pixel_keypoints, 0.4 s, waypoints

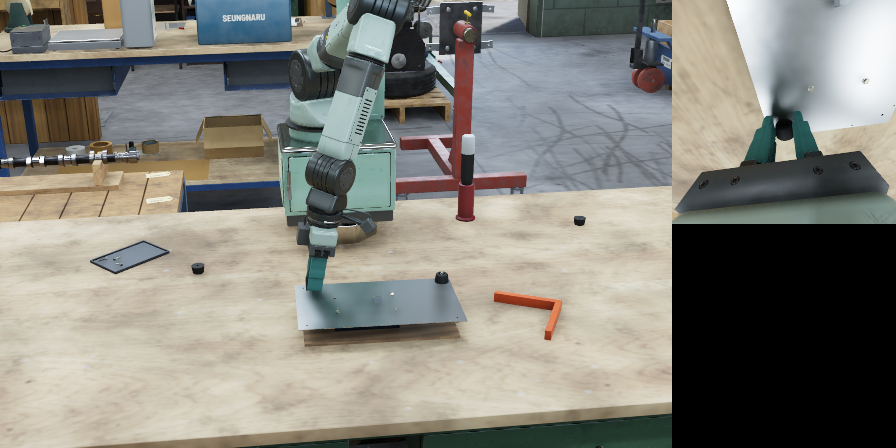R -42 111 1787, -14 92 36, 11 38 -92, 27. Camera 838, -2 -93 -38

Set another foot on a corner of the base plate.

R456495497474569497476581500
